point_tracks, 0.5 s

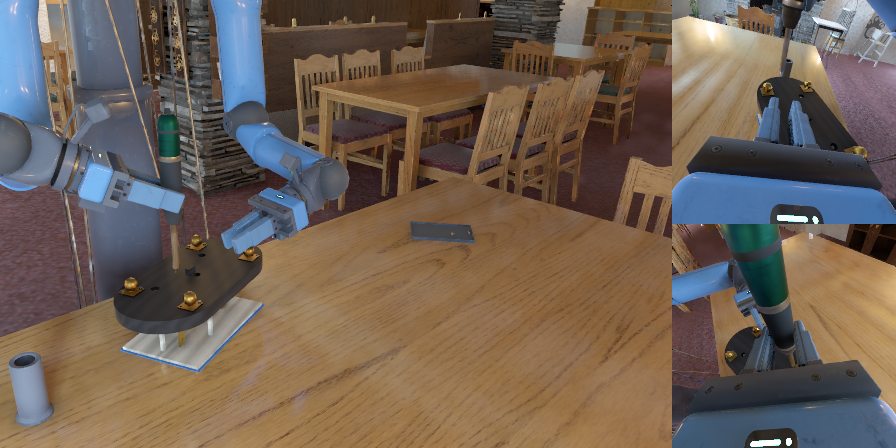R -235 -39 864, 81 27 52, 42 36 -83, 30. L -164 27 991, -68 49 -55, -72 -29 63, 17. Base. Camera 573, 3 -92 -38
0: (82.9, 169.3, 0.802)
1: (166.4, 190.2, 0.885)
2: (173.0, 201.5, 0.844)
10: (287.1, 204.6, 1.057)
11: (227.2, 236.2, 1.003)
12: (241.3, 243.3, 0.979)
base: (0.000, 0.000, 0.000)

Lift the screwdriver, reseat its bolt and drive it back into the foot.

0: (108.6, 140.0, 0.873)
1: (188.6, 167.5, 0.927)
2: (189.1, 171.4, 0.910)
10: (265.7, 202.0, 1.087)
11: (208.0, 227.3, 1.018)
12: (221.2, 232.8, 0.999)
